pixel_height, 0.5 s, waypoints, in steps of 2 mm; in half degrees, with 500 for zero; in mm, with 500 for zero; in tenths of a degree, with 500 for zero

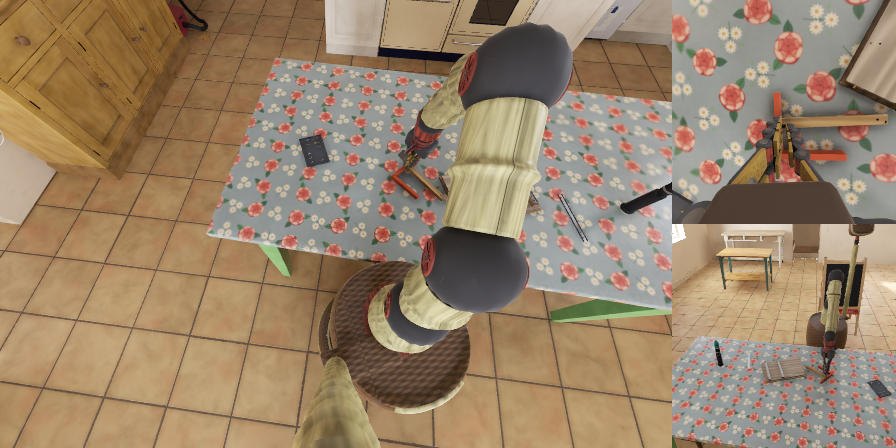R 281 801 608, 6 97 22, 67 12 -73, 6. Base. Camera 1632, 0 91 40, 100 0 0

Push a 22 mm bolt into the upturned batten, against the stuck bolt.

R409162414500500500494 B500501500
